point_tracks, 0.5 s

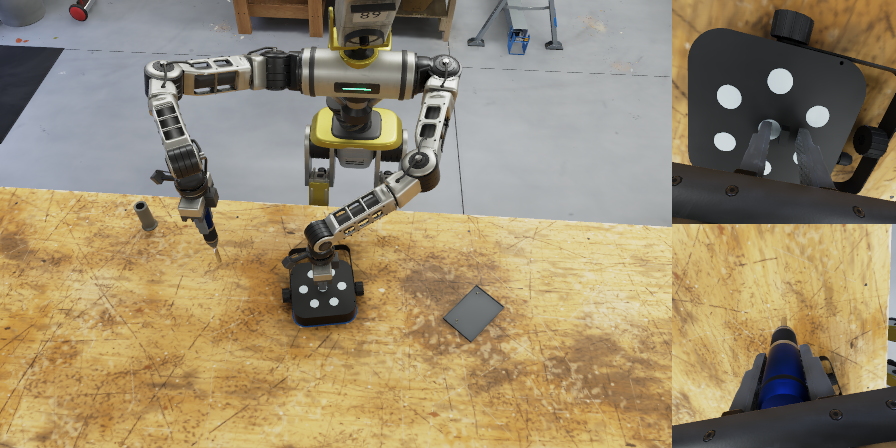R -310 -5 1189, 0 59 81, 7 -81 59, 34. L -38 152 1354, 0 59 81, -10 -80 59, 27. Base. Camera 1245, 0 -59 -81
0: (193.0, 188.4, 1.092)
1: (202.1, 230.2, 1.173)
2: (207.2, 212.1, 1.205)
10: (319.8, 255.2, 1.257)
11: (320.2, 271.7, 1.368)
12: (321.8, 286.9, 1.340)
base: (0.000, 0.000, 0.000)

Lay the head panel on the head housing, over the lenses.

0: (192.9, 188.0, 1.091)
1: (202.5, 228.2, 1.175)
2: (206.7, 213.4, 1.201)
10: (322.2, 250.7, 1.240)
11: (322.6, 267.3, 1.352)
12: (324.6, 283.5, 1.322)
